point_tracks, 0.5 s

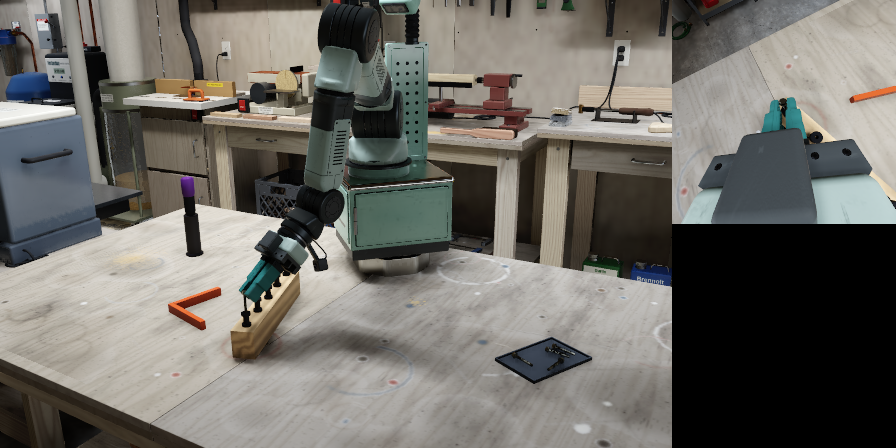R -162 128 1259, -59 77 -25, -63 -23 75, 11. Camera 627, -3 -95 -31
0: (287.9, 241.6, 1.289)
1: (253.9, 293.4, 1.247)
2: (245.3, 288.5, 1.270)

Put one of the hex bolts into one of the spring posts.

0: (288.0, 244.3, 1.291)
1: (252.6, 295.2, 1.253)
2: (247.0, 291.9, 1.268)
